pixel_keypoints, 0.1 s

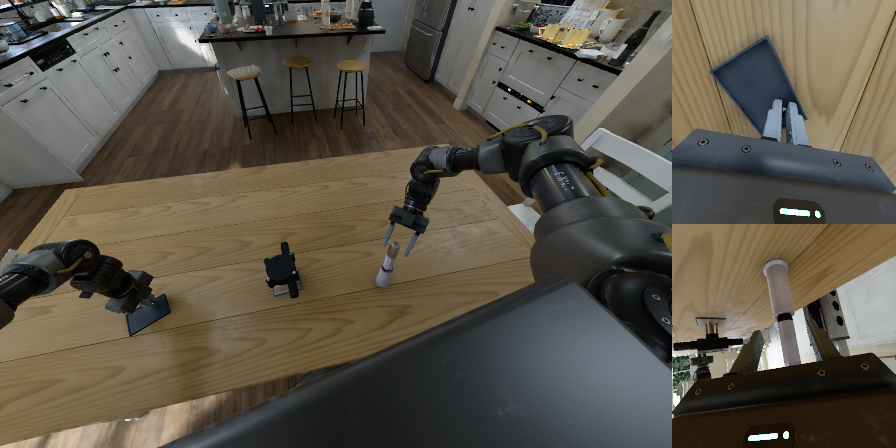R 188 76 701, -39 92 8, 86 39 -32, 60. L -586 253 715, 0 63 78, 3 -78 63, 8. Base. Camera 1494, 0 -62 -78

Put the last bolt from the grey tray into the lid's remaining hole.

R574482500 L287593491317611488314620496
